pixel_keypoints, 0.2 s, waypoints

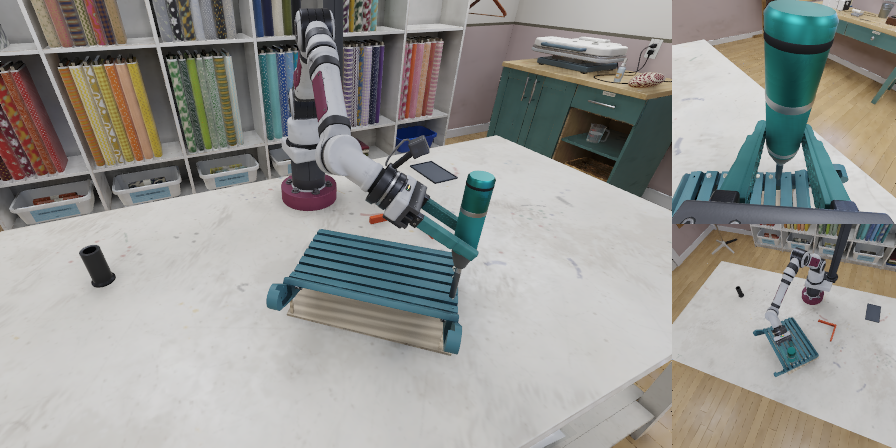R 206 29 558, 83 55 2, -34 53 -78, 38. Camera 564, 0 -83 -56

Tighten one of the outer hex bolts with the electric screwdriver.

R569458512632516486632527539
